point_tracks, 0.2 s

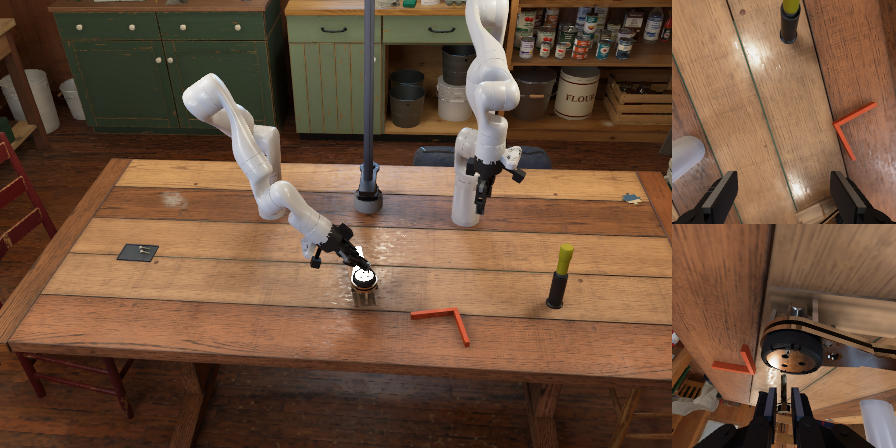R 69 106 1785, 72 56 40, -13 -46 88, 13. L 400 -62 1728, 4 80 60, -39 56 -73, 81. Camera 2060, -4 -80 -60
0: (328.7, 237.3, 1.736)
1: (360.9, 264.2, 1.770)
2: (358.9, 258.1, 1.799)
10: (487.6, 162.0, 1.656)
11: (478.6, 210.2, 1.691)
12: (487.0, 190.2, 1.764)

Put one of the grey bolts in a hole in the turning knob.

0: (329.2, 238.4, 1.738)
1: (360.9, 264.9, 1.774)
2: (359.4, 259.8, 1.798)
